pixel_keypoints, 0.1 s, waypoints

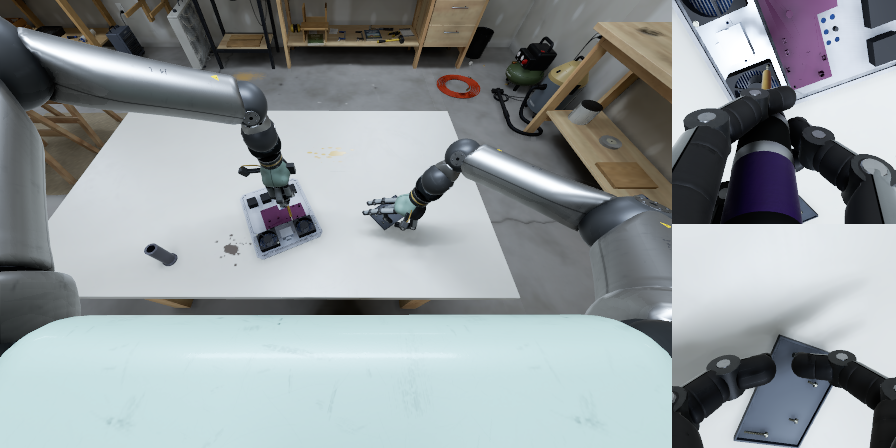R 192 0 762, -29 48 83, -88 -47 -3, 9, tips 0 -14 129, 23 102 129, 0 12 130, -23 102 129. L -158 -96 702, 4 44 90, 0 -90 44, 24, tips 0 9 144, 23 -2 146, 0 -33 146, -23 10 140. Base. Head 0 60. Camera 749, 0 -50 -87

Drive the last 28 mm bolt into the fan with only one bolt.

R575466509559497511554494508t500500500i500500500m500500500r500500500 L438415499450447495448459503t500482490i500501500m500527491r500501500 B500499500 E500499
